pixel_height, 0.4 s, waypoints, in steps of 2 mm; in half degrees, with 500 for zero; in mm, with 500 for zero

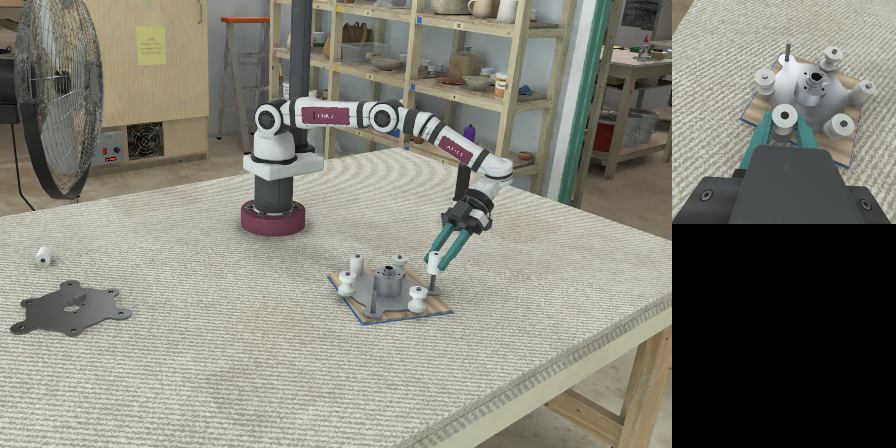R 246 580 1260, -55 70 -45, -63 0 77, 29. Camera 1419, 2 37 93, 100 -6 0

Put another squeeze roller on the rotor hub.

R435262418500500500491
